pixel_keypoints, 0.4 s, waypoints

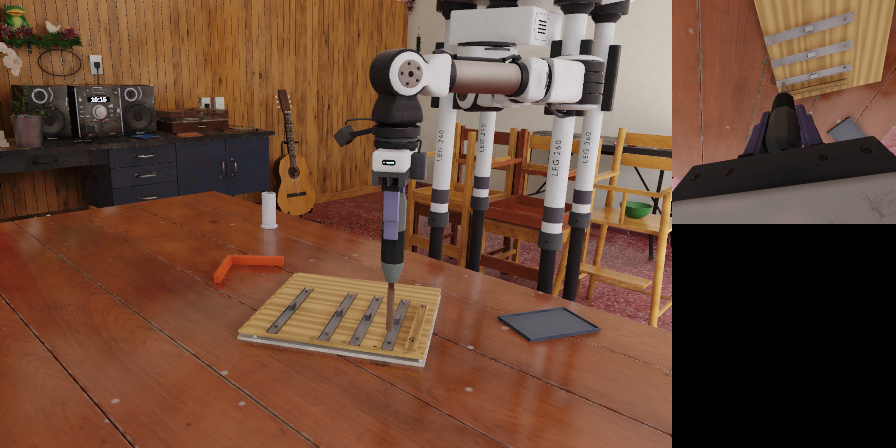R 86 5 835, 0 96 26, 27 -25 93, 34. Base. Camera 439, 2 -96 -27

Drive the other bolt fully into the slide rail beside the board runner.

R558382499555504518557499480 B500500500
